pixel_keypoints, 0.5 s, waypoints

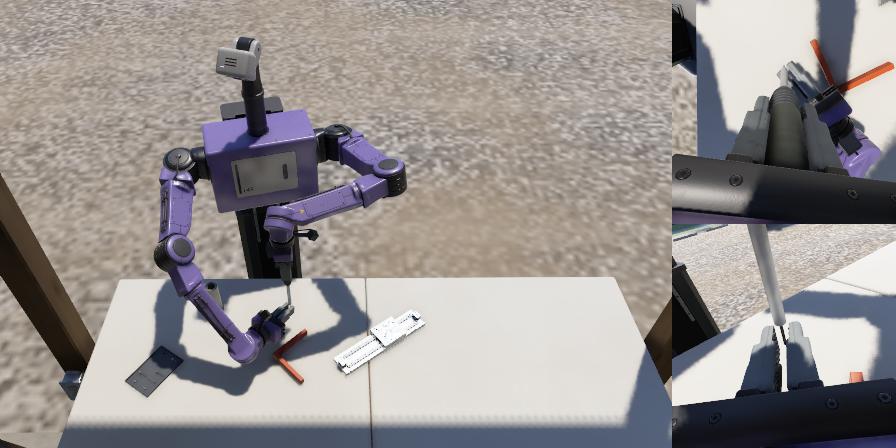R -150 267 1752, 56 -44 70, 82 39 -41, 12. L -147 140 1642, 2 72 70, 6 69 -72, 29. Base. Camera 1486, -2 -72 -70

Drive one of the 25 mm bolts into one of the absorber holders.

R420666491443630490449635492 L447526499450572505450565492
